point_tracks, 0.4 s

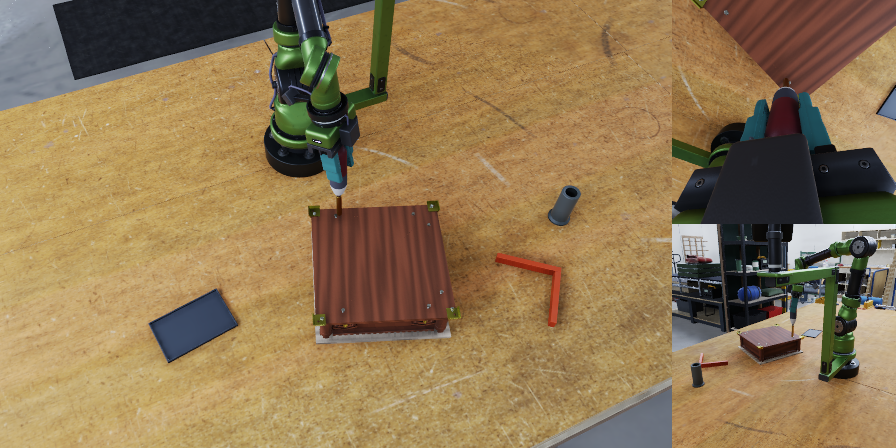R 7 -105 1126, 15 63 76, -48 72 -50, 33. Camera 1097, 1 -58 -81
0: (328.8, 116.4, 1.035)
1: (345.9, 156.7, 1.140)
2: (332.0, 176.1, 1.113)

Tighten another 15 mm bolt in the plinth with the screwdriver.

0: (328.7, 117.9, 1.040)
1: (342.9, 159.9, 1.143)
2: (331.3, 175.8, 1.120)
